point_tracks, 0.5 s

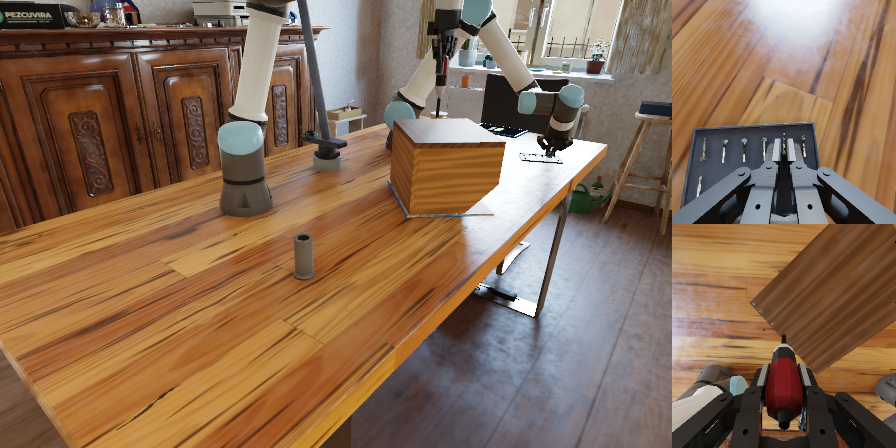R 318 -472 1285, -1 90 43, -60 34 -72, 30. L 829 -279 1665, 16 53 83, 96 12 -27, 6. Camera 489, 1 -90 -43
0: (446.5, 20.2, 1.233)
1: (445.1, 64.1, 1.303)
2: (438.0, 65.4, 1.267)
10: (558.0, 128.5, 1.565)
11: (553.3, 151.0, 1.661)
12: (546.0, 150.5, 1.668)

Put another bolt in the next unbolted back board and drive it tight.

0: (446.3, 22.3, 1.235)
1: (444.2, 66.1, 1.302)
2: (438.5, 67.1, 1.273)
10: (557.9, 128.6, 1.565)
11: (552.5, 151.0, 1.662)
12: (546.8, 150.6, 1.668)
